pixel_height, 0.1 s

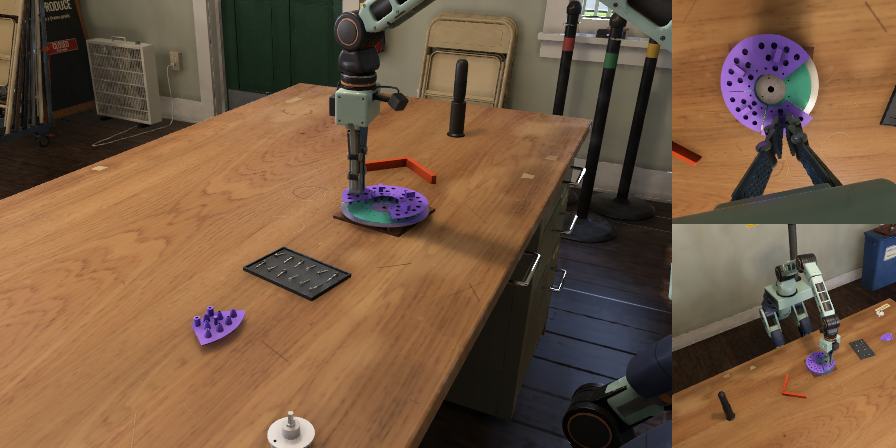R 43 444 1139, 1 100 0, -30 0 -95, 7. Base. Camera 509, 0 42 91, 100 -1 0

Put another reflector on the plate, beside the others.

R356181065500500500498 B500500500
